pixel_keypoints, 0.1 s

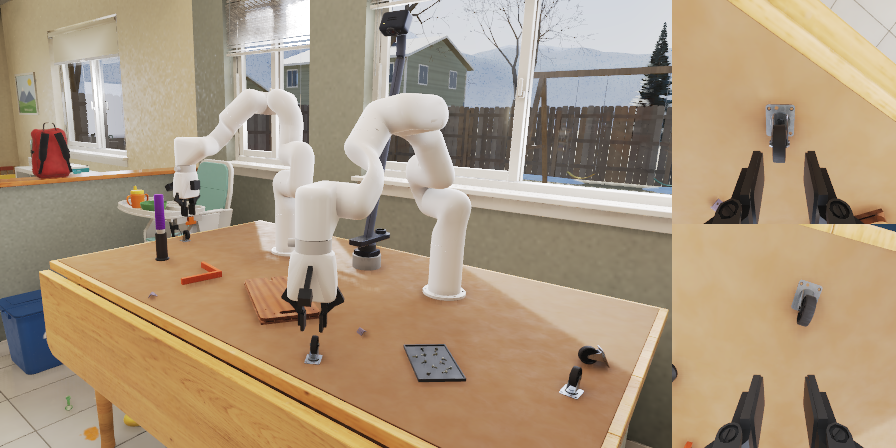R -587 -58 1883, -1 98 21, 45 -19 87, 32. L -50 200 1004, -2 98 21, -99 -4 11, 32. Camera 500, 2 -98 -21

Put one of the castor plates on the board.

R350443517346488519357485515 L476558500464638500488641500
